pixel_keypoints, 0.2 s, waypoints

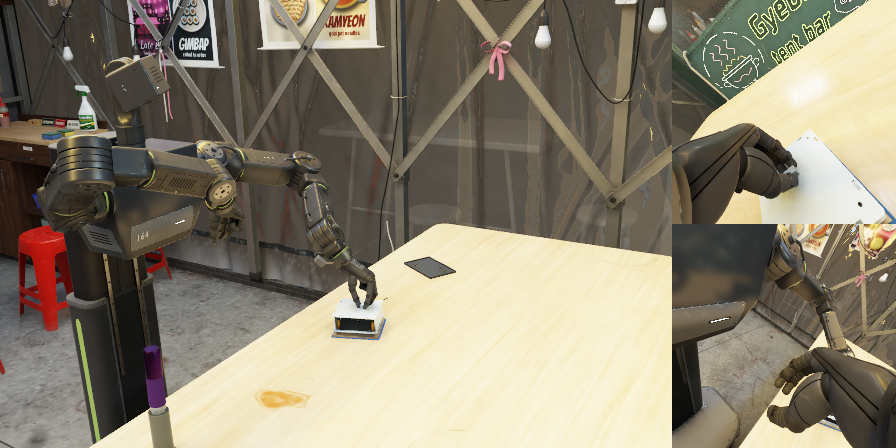R -269 32 1646, -23 89 40, 37 -30 88, 21, tips 12 22 104, 20 56 105, 5 56 105, -9 34 55, -18 33 50. L 68 204 1831, 5 97 23, -97 -1 24, 3, tips 13 -31 105, 21 -47 106, 5 -47 105, -8 -36 47, -18 -35 43. Base. Camera 837, -5 -95 -31

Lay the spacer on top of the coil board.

R392449499378525498388515501t500500500i500500500m500500500r500501500l500500500 L525550499524617499530617500t501491497i499506498m500505498r500500500l500500500 B500500500
